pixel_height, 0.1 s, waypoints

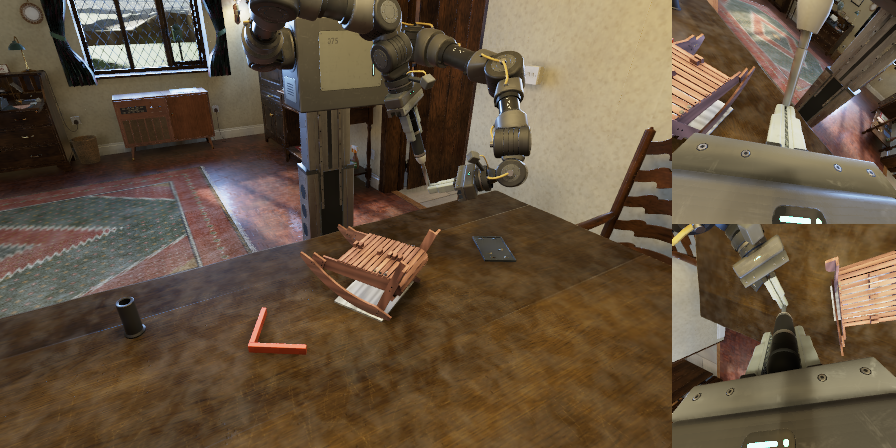R 200 254 983, 35 93 10, -54 29 -79, 31. L 269 419 999, -85 35 39, 33 -23 92, 2. Base. Camera 657, -1 47 88, 100 2 0

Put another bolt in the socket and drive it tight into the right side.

R413131405500500500469 L432187239500500500514 B500500501
